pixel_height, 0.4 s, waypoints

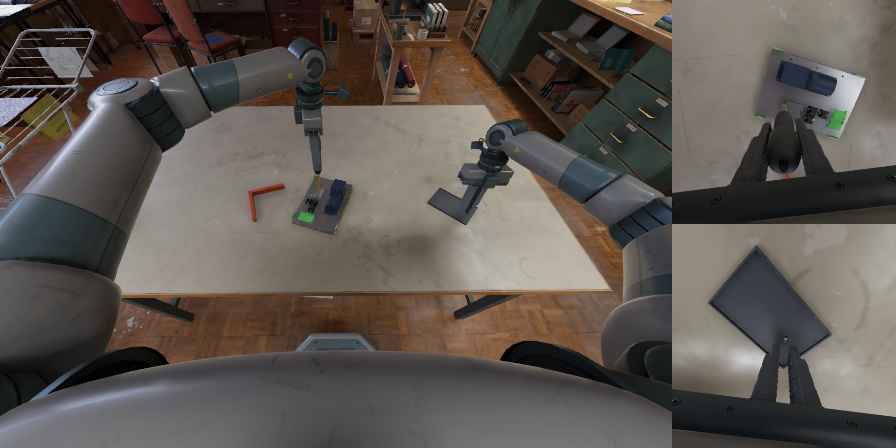R 438 613 457, -1 98 -21, 100 0 -3, 13. L -64 474 566, 0 100 -1, 12 -1 -99, 34. Base. Head -1 56. Camera 641, 0 84 55, 100 0 0

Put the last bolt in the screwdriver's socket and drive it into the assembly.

R464210028500500500498 L315156164501500500490 B500499500 E499500
